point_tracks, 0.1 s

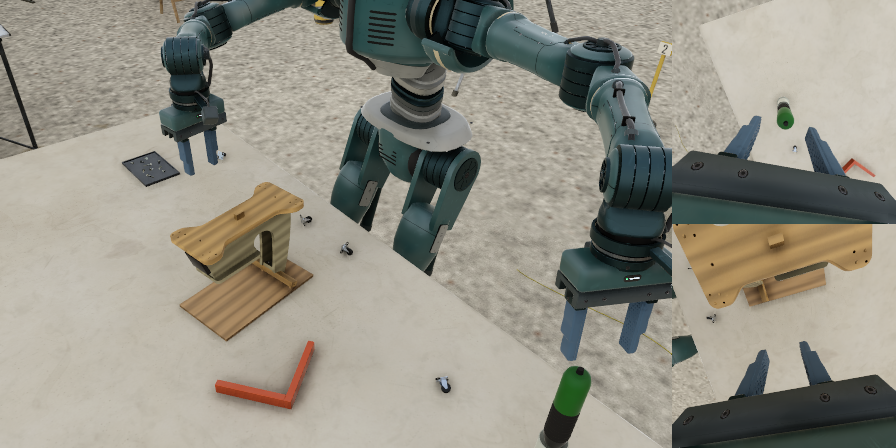R -257 -117 1105, 0 81 59, -68 44 -59, 43. L 303 138 667, 2 88 48, -99 9 -12, 62. Base. Camera 800, 0 -80 -60
0: (190.6, 103.4, 1.034)
1: (213.2, 155.7, 1.124)
2: (186.1, 168.1, 1.086)
10: (620.8, 253.9, 0.610)
11: (564.8, 346.8, 0.662)
12: (631.8, 338.7, 0.672)
base: (0.000, 0.000, 0.000)

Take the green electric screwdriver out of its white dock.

0: (185.1, 102.9, 1.054)
1: (207.6, 155.9, 1.139)
2: (181.2, 164.9, 1.111)
10: (613.8, 255.9, 0.615)
11: (562.3, 350.8, 0.664)
12: (624.3, 336.7, 0.681)
